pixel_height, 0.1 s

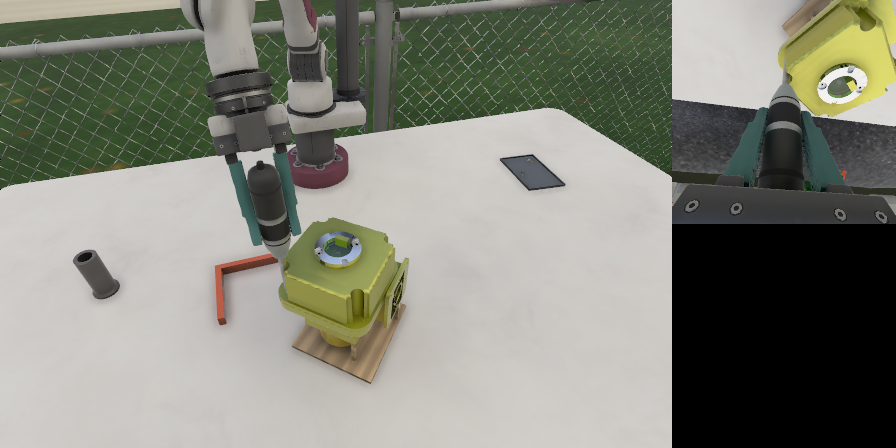R -84 296 336, 15 91 -39, 95 -3 31, 35. Camera 561, -2 65 76, 100 4 0

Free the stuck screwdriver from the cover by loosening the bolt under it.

R274228266499500500465
